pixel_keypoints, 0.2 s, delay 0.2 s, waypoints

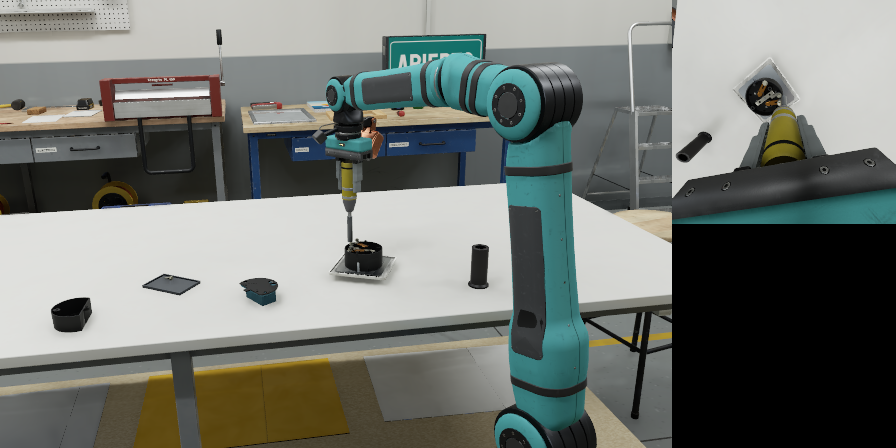R 33 -93 1529, 3 95 32, -76 -19 63, 36. Camera 607, -2 -95 -32

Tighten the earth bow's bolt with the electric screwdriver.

R511369498519444500506439496
